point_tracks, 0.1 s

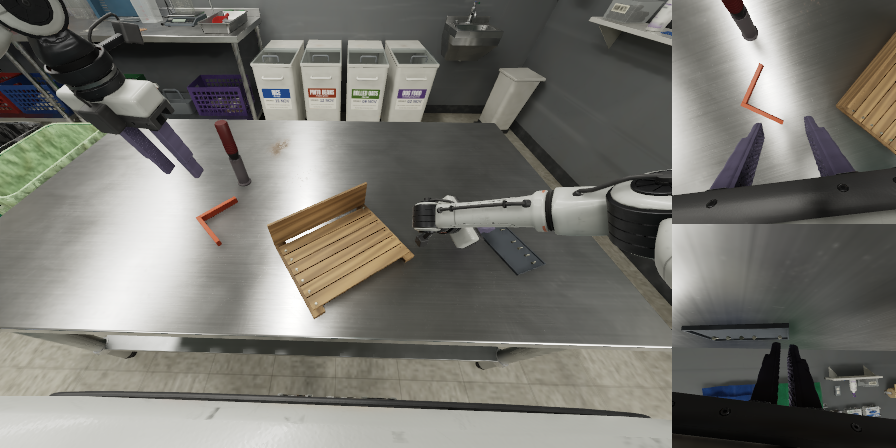R 425 5 634, 86 8 51, -22 -84 49, 11. L -316 -114 457, 5 46 89, 98 15 -13, 56. Base. Head 2 51. Camera 537, 0 -63 -78
0: (461.3, 221.2, 0.572)
1: (488.4, 229.3, 0.626)
2: (482.4, 220.1, 0.641)
10: (129.5, 114.6, 0.351)
11: (196.8, 169.3, 0.452)
12: (163.7, 164.8, 0.462)
base: (0.000, 0.000, 0.000)
head: (0.029, 0.888)

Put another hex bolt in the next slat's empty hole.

0: (462.6, 225.1, 0.578)
1: (490.6, 231.6, 0.629)
2: (484.4, 222.4, 0.644)
10: (129.3, 114.6, 0.351)
11: (196.7, 169.2, 0.452)
12: (163.6, 164.8, 0.462)
head: (0.028, 0.888)
